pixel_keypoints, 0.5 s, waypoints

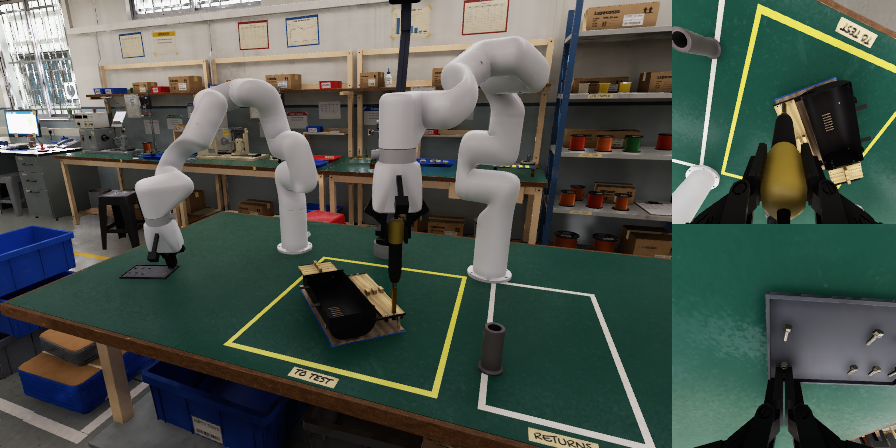R -530 116 1316, 2 84 54, -100 1 2, 2. L 128 15 877, 2 95 30, -100 1 5, 35. Camera 530, -2 -95 -30

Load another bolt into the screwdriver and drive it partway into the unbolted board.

R327502498338548498334548498 L559429503554511502563512503
